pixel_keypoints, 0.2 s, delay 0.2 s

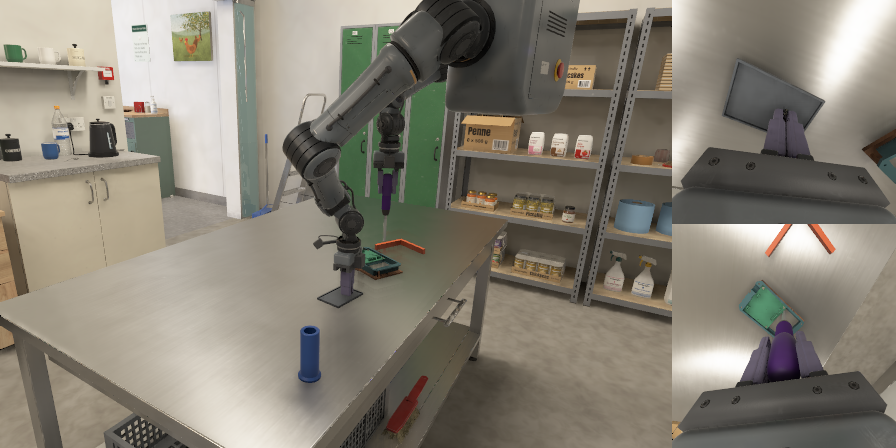R 165 -111 1400, -2 96 30, 100 4 -5, 34. L 32 189 1240, -2 96 29, 42 -26 87, 6. Base. Camera 561, 3 -96 -29

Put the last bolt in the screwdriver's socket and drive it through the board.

R552392500542447500556447500 L511539500513593506507602495
